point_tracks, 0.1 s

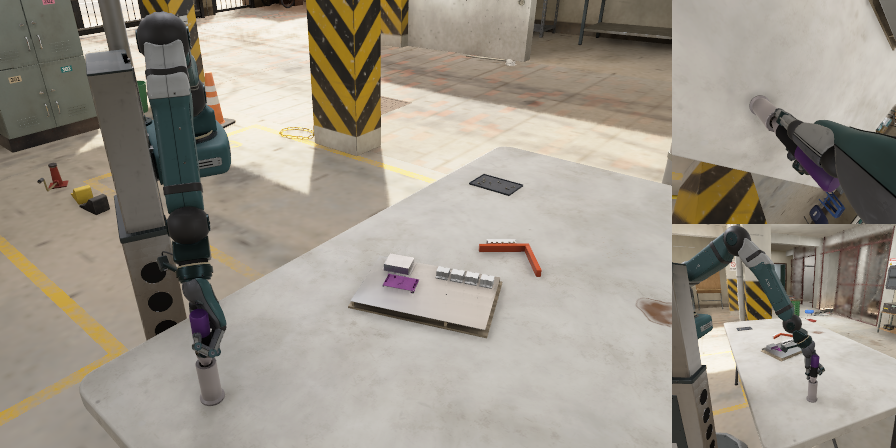R -267 236 1000, -38 82 -42, 77 53 35, 0, tips 71 92 79, 22 60 90, 5 48 77. Base. Camera 815, -4 -88 -48
0: (215.1, 297.3, 1.050)
1: (178.1, 354.6, 0.996)
2: (188.0, 359.8, 1.003)
3: (0.071, 0.092, 0.079)
4: (0.022, 0.060, 0.090)
5: (0.005, 0.048, 0.077)
base: (0.000, 0.000, 0.000)

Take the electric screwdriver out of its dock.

0: (214.0, 290.9, 1.043)
1: (176.7, 348.4, 0.989)
2: (186.6, 353.6, 0.996)
3: (0.064, 0.096, 0.079)
4: (0.022, 0.057, 0.087)
5: (0.005, 0.047, 0.072)
